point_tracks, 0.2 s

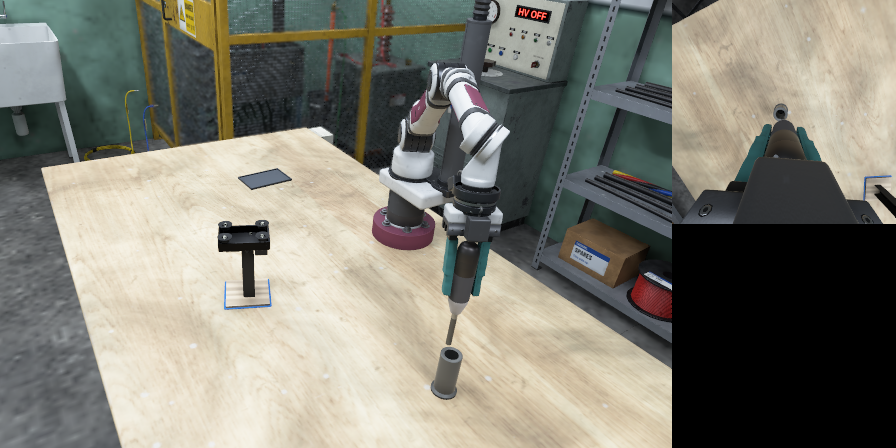R 204 103 831, -5 93 37, -100 -3 -5, 36. Camera 728, 6 -86 -50
0: (471.0, 217.6, 0.786)
1: (476.9, 286.7, 0.832)
2: (443.2, 285.8, 0.829)

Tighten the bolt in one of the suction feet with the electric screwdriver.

0: (457.2, 197.4, 0.784)
1: (453.1, 267.5, 0.829)
2: (440.9, 267.1, 0.828)
